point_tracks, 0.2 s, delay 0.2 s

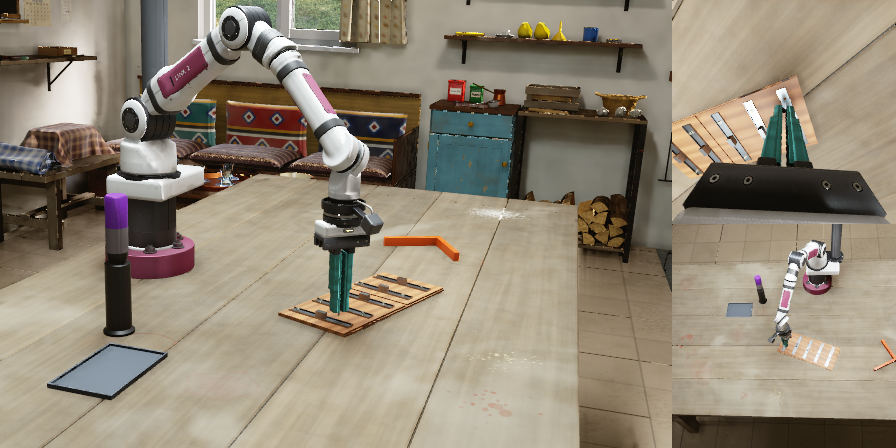R 5 129 1287, -4 97 24, -89 7 -45, 5. Camera 1242, 4 -97 -25
0: (341.4, 231.2, 1.258)
1: (345.0, 302.1, 1.292)
2: (331.4, 303.9, 1.281)

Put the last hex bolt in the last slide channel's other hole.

0: (344.9, 236.5, 1.249)
1: (347.2, 308.0, 1.282)
2: (336.1, 309.5, 1.273)
